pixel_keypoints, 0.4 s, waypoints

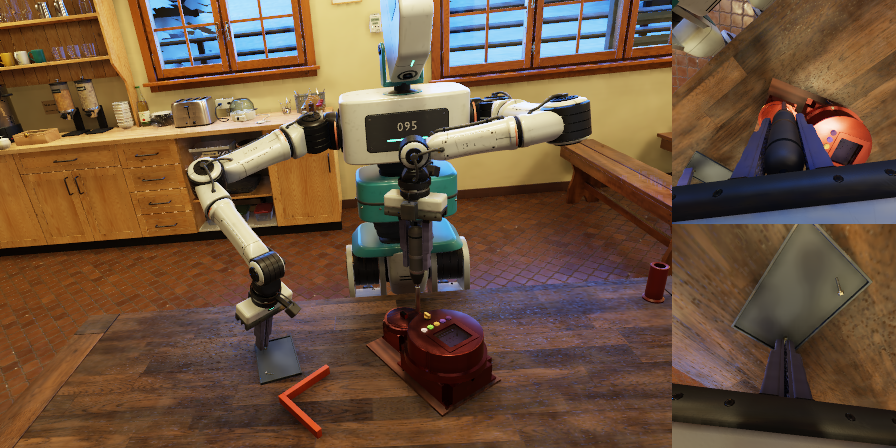R -185 297 1121, -14 78 61, -72 34 -61, 2. L 186 87 1030, 10 91 39, 86 12 -49, 36. Base. Camera 718, -10 -91 -40

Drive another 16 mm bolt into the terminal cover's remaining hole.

R428629500428673499423677503 L578485501584558510575555493 B500500500
